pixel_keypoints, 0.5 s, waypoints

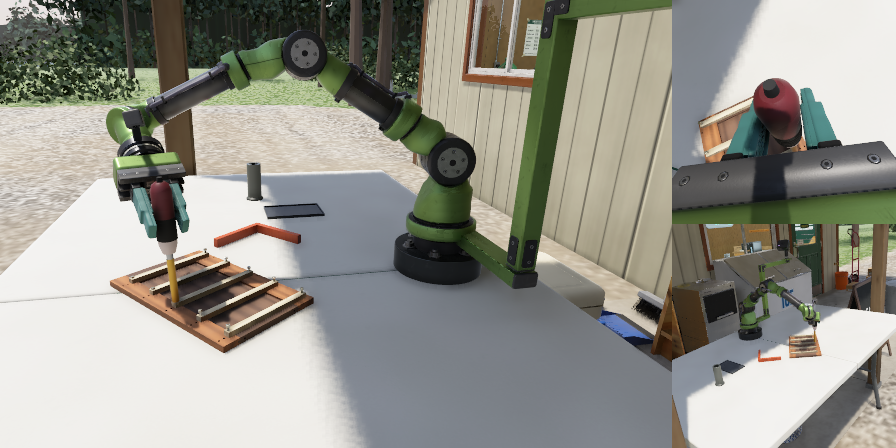R -244 -1 681, 45 75 -48, -83 17 -52, 35. Camera 382, 2 -94 -33

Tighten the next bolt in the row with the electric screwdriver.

R310412500348494496316502504
